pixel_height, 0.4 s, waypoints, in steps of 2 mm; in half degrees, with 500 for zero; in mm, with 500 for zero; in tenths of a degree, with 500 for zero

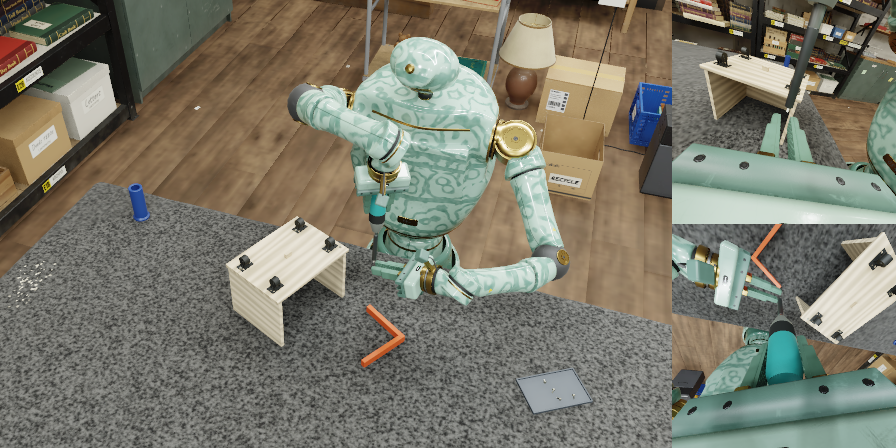R 107 962 1147, -3 97 24, -99 0 -15, 37. L 121 1142 1134, -85 24 48, 49 0 87, 11. Base. Camera 2087, 1 66 75, 100 -2 0

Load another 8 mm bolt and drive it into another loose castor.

R332174571499463500463 L416293455456514491500 B500500500
